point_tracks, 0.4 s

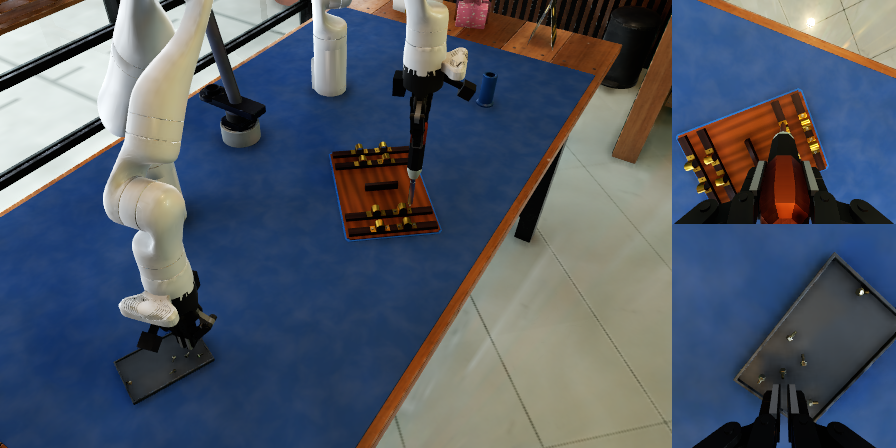R -259 195 967, 0 72 70, -96 -20 20, 6. L 163 -182 1098, 4 73 68, -23 67 -71, 30. Camera 1617, 0 -72 -70
0: (171.5, 291.7, 0.883)
1: (192.2, 337.2, 0.965)
2: (178.6, 333.6, 0.970)
10: (422.3, 74.7, 1.016)
11: (416.3, 137.7, 1.080)
12: (419.6, 123.6, 1.115)

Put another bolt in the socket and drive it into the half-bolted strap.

0: (172.2, 292.4, 0.885)
1: (193.3, 338.0, 0.965)
2: (178.6, 334.2, 0.971)
10: (422.4, 74.1, 1.015)
11: (417.4, 132.8, 1.090)
12: (418.8, 127.2, 1.104)
